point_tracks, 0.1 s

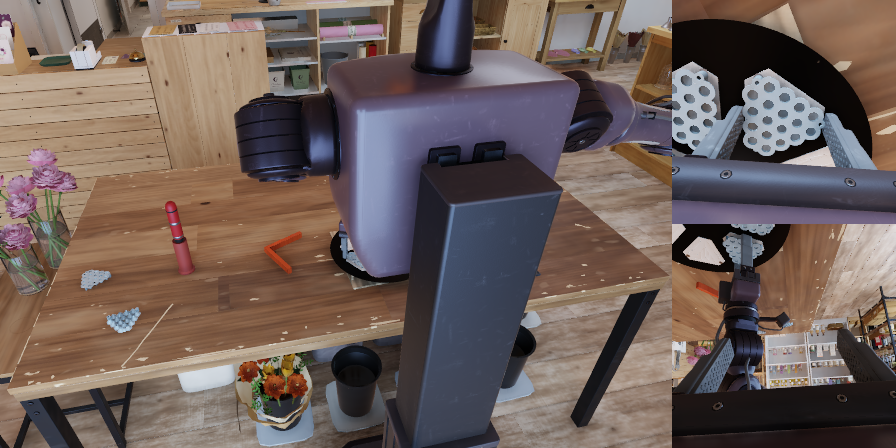R 244 -79 1150, -75 62 24, 21 56 -80, 100. L 69 91 1331, 2 82 57, -96 -13 23, 76. Base. Camera 1644, -1 -82 -58
0: (472.5, 159.9, 1.121)
1: (424.4, 179.7, 1.198)
2: (442.6, 204.2, 1.103)
10: (359.3, 220.3, 1.263)
11: (342.8, 252.2, 1.342)
12: (375.3, 257.2, 1.320)
base: (0.000, 0.000, 0.000)

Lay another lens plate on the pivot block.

0: (472.5, 159.9, 1.122)
1: (424.3, 179.7, 1.199)
2: (442.6, 204.2, 1.103)
10: (359.3, 220.4, 1.263)
11: (340.9, 252.0, 1.344)
12: (377.1, 257.6, 1.319)
